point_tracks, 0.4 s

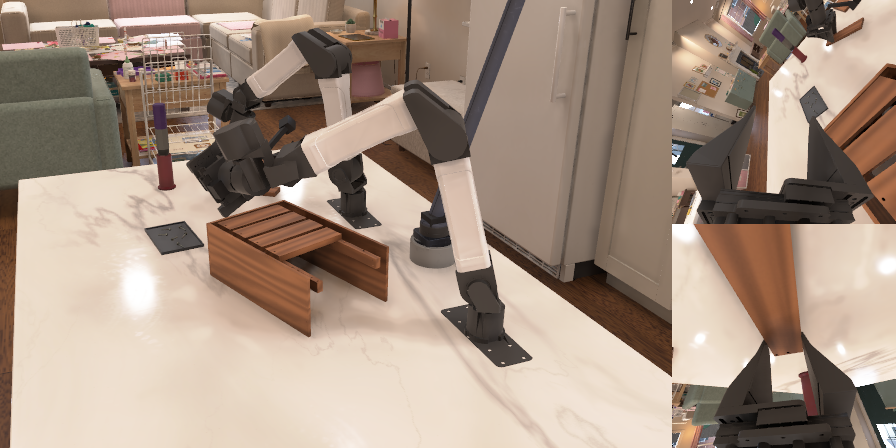R -257 -106 1924, -35 82 46, -27 38 -88, 42. L -196 -122 1372, -51 -11 85, 49 78 39, 70. Camera 1443, 0 -92 -40
0: (250.9, 143.5, 1.869)
1: (242.1, 179.2, 1.952)
2: (232.8, 186.9, 1.896)
10: (257.9, 160.3, 1.270)
11: (244.0, 177.4, 1.390)
12: (217.6, 138.4, 1.354)

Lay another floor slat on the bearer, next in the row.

0: (247.6, 133.2, 1.850)
1: (236.3, 170.3, 1.926)
2: (227.8, 175.8, 1.879)
10: (257.9, 160.2, 1.270)
11: (244.0, 177.3, 1.390)
12: (217.6, 138.3, 1.354)
